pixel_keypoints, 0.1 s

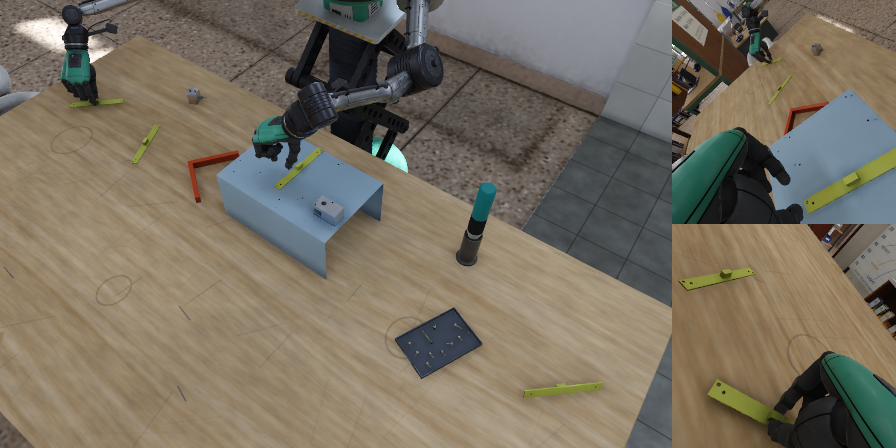R -686 -353 1547, 1 62 78, 3 78 -62, 0, tips 15 37 124, 16 56 126, 7 44 67, -10 41 60, -21 40 55. L -114 -134 1133, -2 64 77, 82 45 -35, 11, tips 15 -28 124, 15 -65 125, 6 -43 74, -10 -40 66, -21 -39 59. Base. Camera 1013, -1 -62 -78

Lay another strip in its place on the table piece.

R239244484257296487254305483t500506498i501495499m500500501r500500500l500500500 L441334500451408499438397501t500500500i500500500m500500500r500500500l500500499
